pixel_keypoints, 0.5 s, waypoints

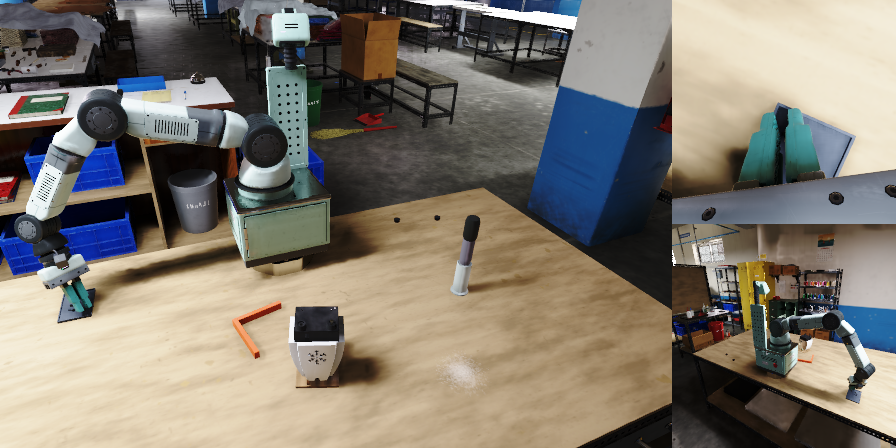R -645 207 1135, 34 91 24, -59 41 -69, 10. Camera 797, 1 -86 -52

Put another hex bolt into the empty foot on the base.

R226559502254616502243626502
